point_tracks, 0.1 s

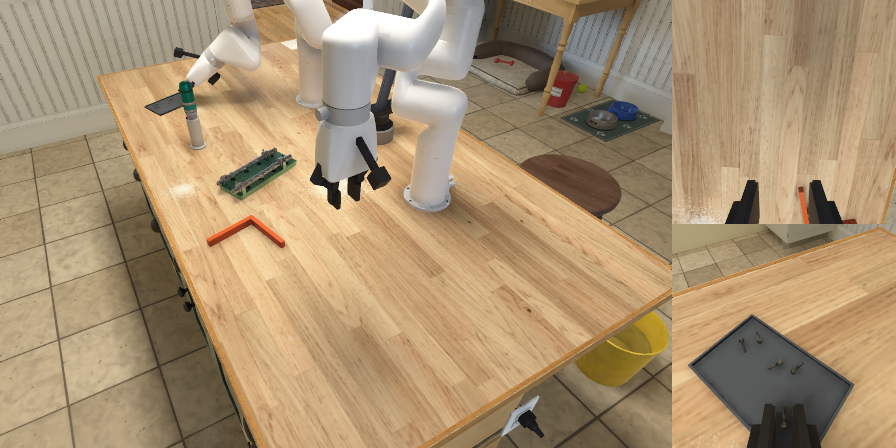R -525 -480 1640, -74 50 44, 1 -66 75, 11. L 15 -60 835, -1 75 66, -83 36 -43, 34. Camera 771, 0 -76 -66
0: (206.7, 64.3, 1.586)
1: (184.4, 88.5, 1.628)
2: (186.7, 84.6, 1.651)
10: (344.7, 130.4, 0.756)
11: (330.6, 194.8, 0.823)
12: (355.6, 184.8, 0.846)

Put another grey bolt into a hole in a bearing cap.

0: (205.3, 67.0, 1.594)
1: (183.1, 91.2, 1.634)
2: (185.2, 87.2, 1.658)
